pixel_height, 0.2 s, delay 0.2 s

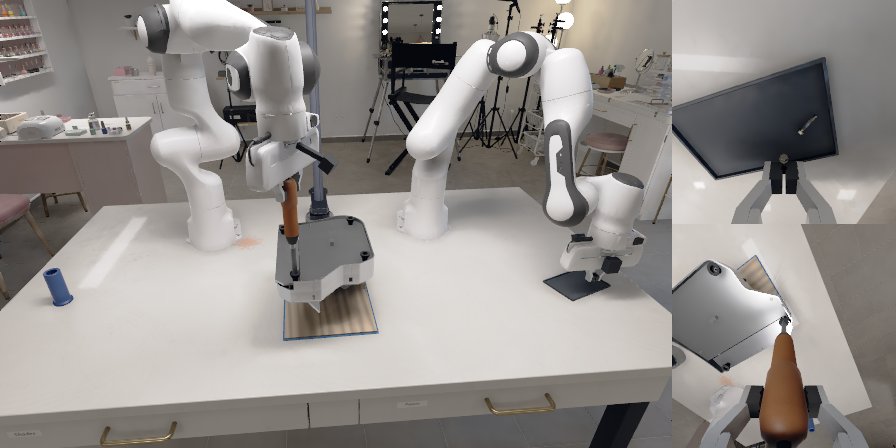R -99 317 739, 1 100 -1, -44 0 -90, 35. L 685 658 914, -1 100 0, 99 1 12, 2. Camera 695, -1 47 88, 100 2 0

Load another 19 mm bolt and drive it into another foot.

R287192373501500500490 L572267076501480519503
